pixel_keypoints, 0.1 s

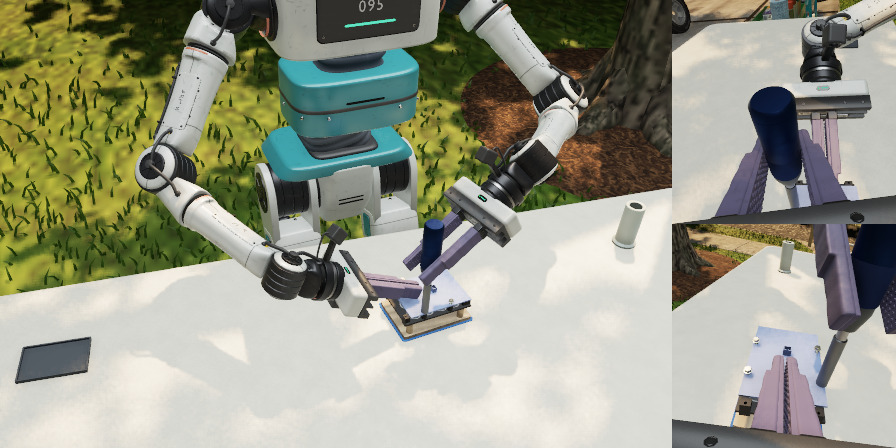R 136 117 1124, 84 14 52, 38 54 -75, 2. L 136 74 1026, -73 68 -4, -51 -51 69, 32. Base. Camera 831, 0 -80 -60

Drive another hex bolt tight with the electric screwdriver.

R519590503570593506576607502 L638483493577547491593568498 B500500500
